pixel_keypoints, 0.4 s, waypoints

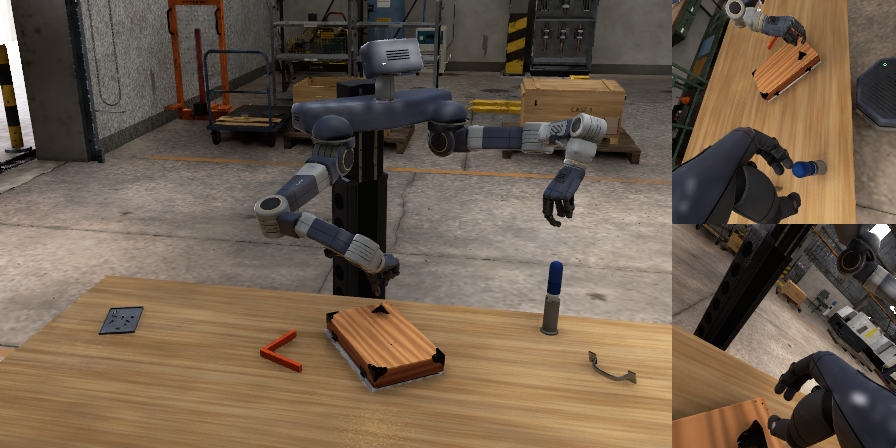R 119 167 1860, 14 81 57, 37 -58 73, 25, tips 15 26 125, 23 67 125, 6 66 125, -10 40 66, -21 39 59. L 590 -17 1793, 29 85 44, 85 -44 29, 29, tips 15 -25 124, 24 -68 126, 7 -69 125, -10 -40 66, -21 -39 60. Base. Camera 946, -1 -93 -35

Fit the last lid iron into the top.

R542570498542629500544611501t500500500i500501501m500499500r500500500l500500499 L716428500731482501715496499t500500500l500500500 B500500500
